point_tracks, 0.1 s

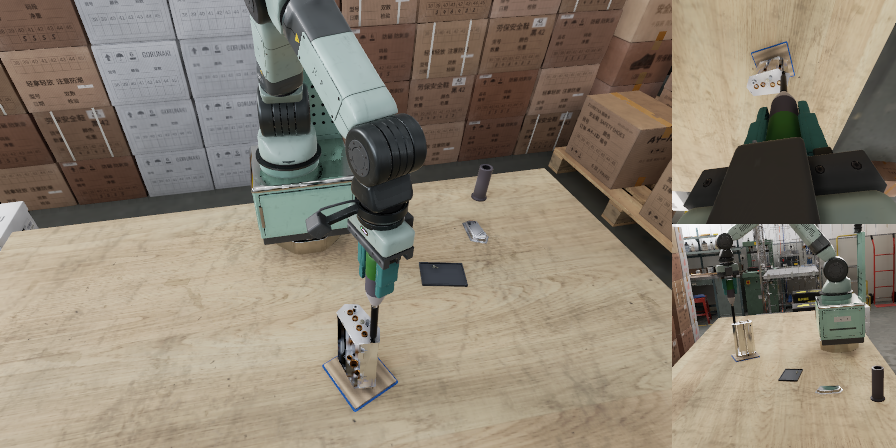R 62 83 629, 2 76 65, 48 56 -67, 36. Camera 800, -1 -76 -65
0: (379.5, 216.4, 0.551)
1: (365.7, 265.6, 0.648)
2: (385.5, 289.2, 0.610)

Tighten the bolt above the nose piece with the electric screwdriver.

0: (379.8, 218.1, 0.553)
1: (371.7, 274.1, 0.638)
2: (378.9, 282.7, 0.624)
